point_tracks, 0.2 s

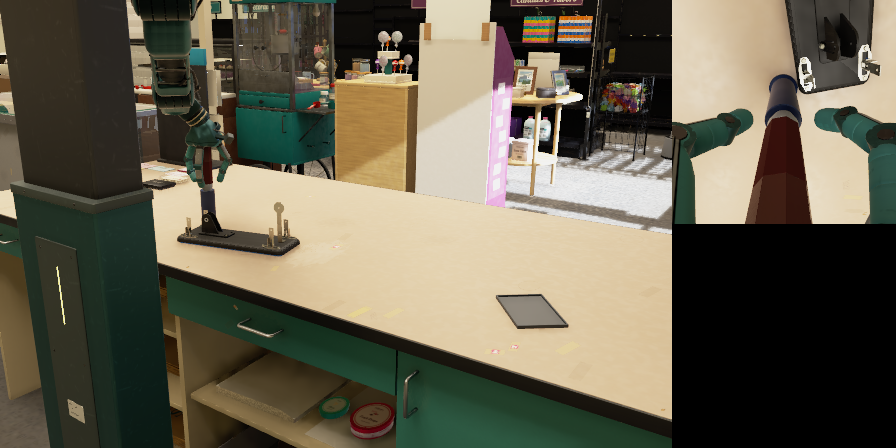R -353 -123 1828, -2 95 30, -90 11 -42, 62, tips 0 -39 152, 34 20 153, -34 19 153. Base. Camera 543, -1 -96 -28
0: (202.7, 133.5, 1.792)
1: (219.1, 176.4, 1.845)
2: (189.4, 178.9, 1.811)
3: (0.000, -0.039, 0.152)
4: (0.034, 0.020, 0.153)
5: (-0.034, 0.019, 0.153)
base: (0.000, 0.000, 0.000)

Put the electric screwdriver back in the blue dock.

0: (202.3, 127.5, 1.788)
1: (218.9, 170.6, 1.841)
2: (188.8, 173.1, 1.806)
5: (-0.034, 0.020, 0.153)
